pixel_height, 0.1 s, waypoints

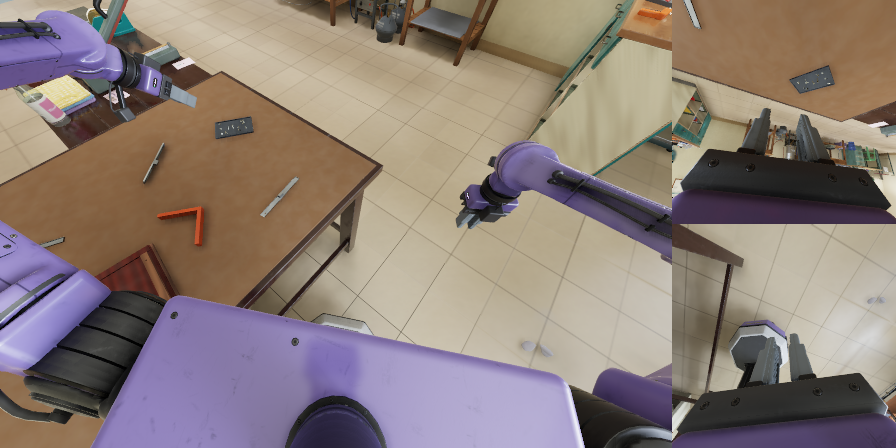R 338 518 289, 0 100 0, 99 0 -10, 19. L -399 365 574, 26 79 55, -90 0 43, 38. Base. Camera 630, 0 88 48, 100 0 0

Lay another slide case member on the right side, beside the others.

R458217112500496500500 L171101264500498500500 B500500488
